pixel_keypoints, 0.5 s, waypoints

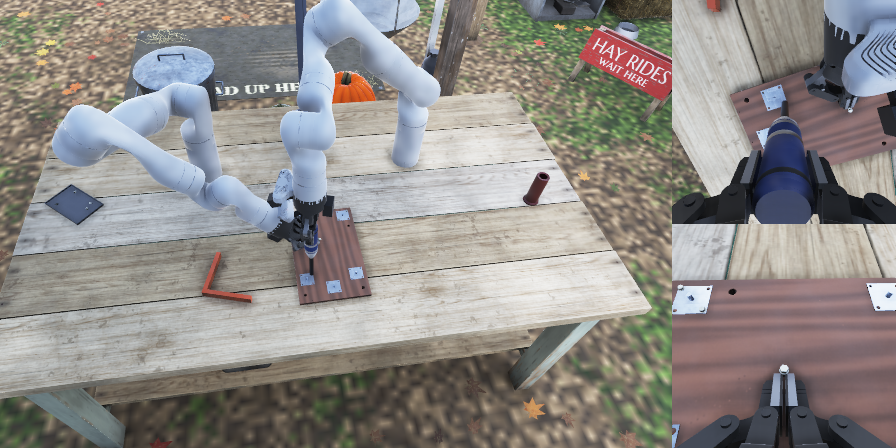R -70 44 1307, 67 38 64, 15 77 -62, 2. L -61 18 1115, -3 63 77, 15 -76 63, 34. Camera 1844, 3 -63 -78

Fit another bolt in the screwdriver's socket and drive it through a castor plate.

R443499503474521501475526505 L473462504475507494473516513
